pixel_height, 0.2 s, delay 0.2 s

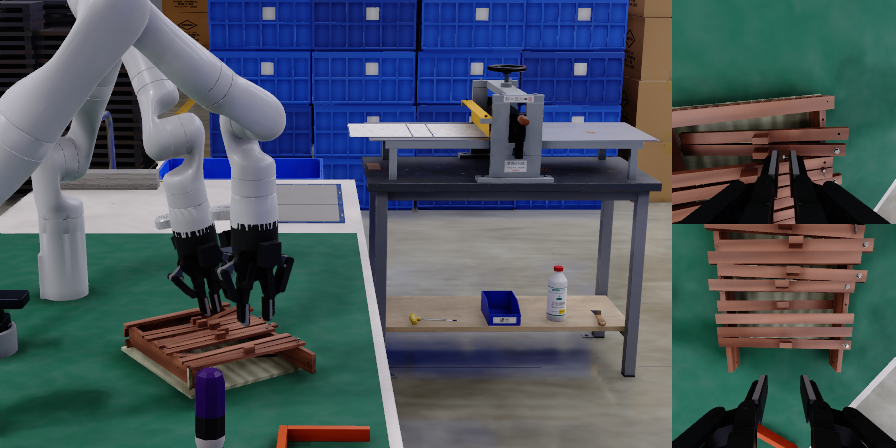R -127 532 1565, 0 100 0, 81 0 59, 36. L -227 587 1767, 16 98 9, 84 -18 51, 11. Camera 669, 0 24 97, 100 0 0

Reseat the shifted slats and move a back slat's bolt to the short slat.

R255307136 L209301078
